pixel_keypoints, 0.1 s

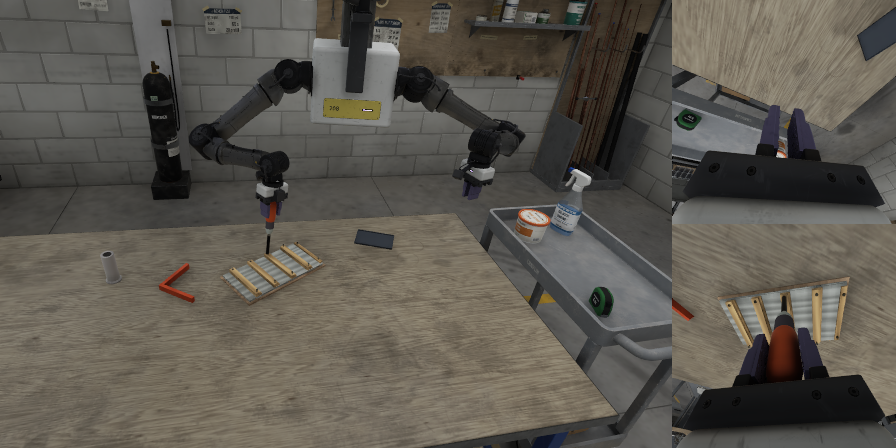R -222 -42 1472, -14 88 46, 71 -23 67, 35. L 428 -96 1378, -7 84 54, -49 -50 72, 14. Base. Camera 969, 6 -84 -54

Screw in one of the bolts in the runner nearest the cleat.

R444430514436480517440479502 L642402500 B500500500
